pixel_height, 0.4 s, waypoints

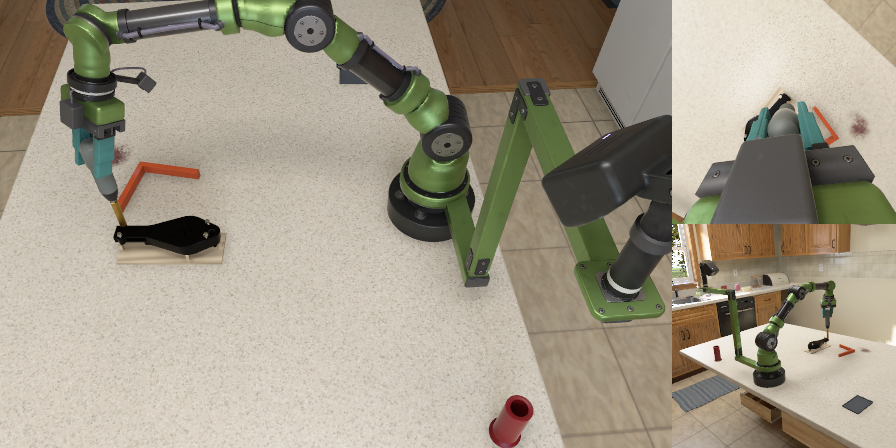R -396 671 690, -22 94 -26, -79 -1 61, 39. Camera 891, 0 77 64, 100 0 0

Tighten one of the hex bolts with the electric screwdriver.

R094165213500500499490
